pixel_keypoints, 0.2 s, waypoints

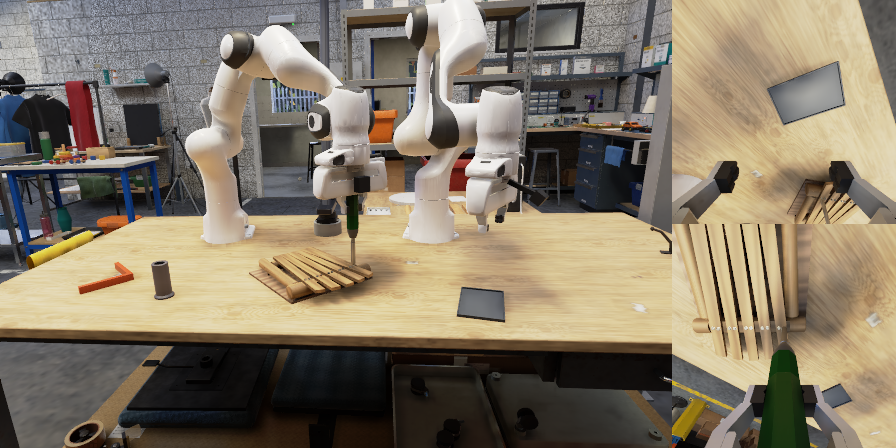R 40 -42 1048, 3 96 27, 83 -18 53, 29. L 347 -5 941, 3 96 27, -65 23 -72, 80. Camera 436, -4 -96 -26

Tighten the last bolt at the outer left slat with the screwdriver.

R512403505511476511518474496 L658415500
